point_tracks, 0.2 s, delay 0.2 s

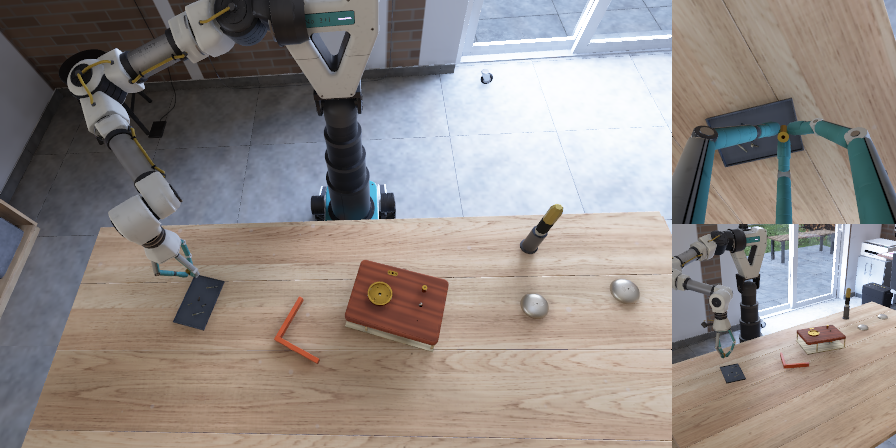R -405 133 1083, 8 49 87, 85 -48 19, 9, tips 0 -12 199, 9 5 198, -8 5 198. Base. Camera 1808, -9 -49 -86
0: (169.0, 252.3, 0.979)
1: (183.7, 273.5, 1.080)
2: (193.3, 268.3, 1.086)
3: (0.000, -0.012, 0.199)
4: (0.009, 0.005, 0.198)
5: (-0.008, 0.005, 0.198)
base: (0.000, 0.000, 0.000)

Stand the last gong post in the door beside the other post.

0: (205.1, 256.9, 0.948)
1: (218.4, 277.6, 1.049)
2: (225.2, 273.8, 1.053)
3: (0.000, -0.007, 0.197)
4: (0.003, 0.002, 0.196)
5: (-0.002, 0.001, 0.196)
